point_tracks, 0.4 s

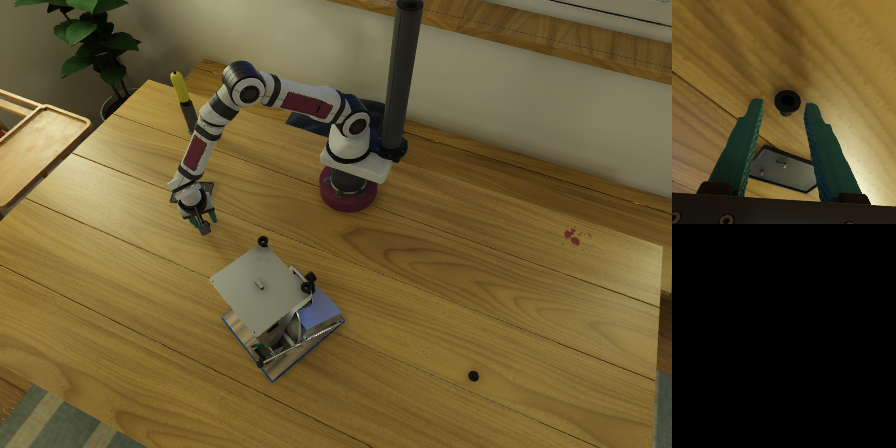R -363 -7 1247, -8 33 94, -94 30 -18, 38. Camera 1054, -1 -56 -83
0: (195.0, 204.5, 1.134)
1: (214.4, 217.2, 1.253)
2: (193.9, 223.4, 1.242)

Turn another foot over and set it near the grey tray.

0: (199.8, 221.0, 1.130)
1: (214.9, 219.6, 1.253)
2: (194.3, 225.7, 1.243)
